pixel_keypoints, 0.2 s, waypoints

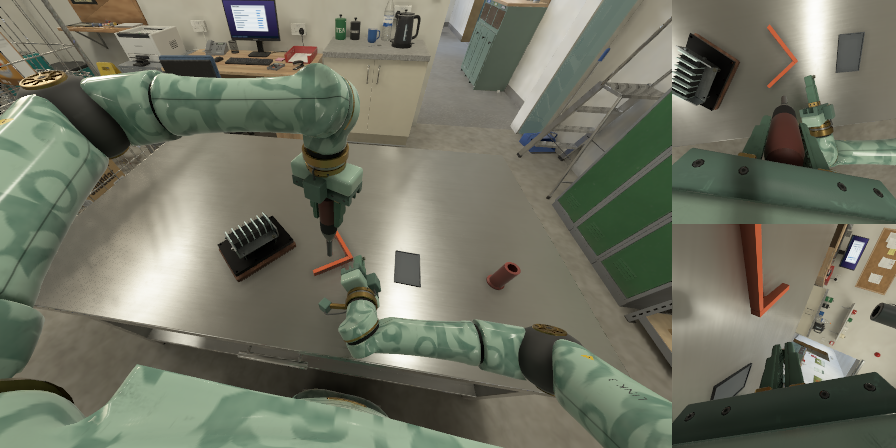R 64 103 610, 6 -50 86, -49 -77 -41, 5. L -16 -17 445, 0 64 77, 86 39 -32, 37. Base. Head 10 50. Camera 626, 0 -64 -77

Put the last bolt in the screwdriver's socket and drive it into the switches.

R521612498520560493512551487 L489409498502492502481479495
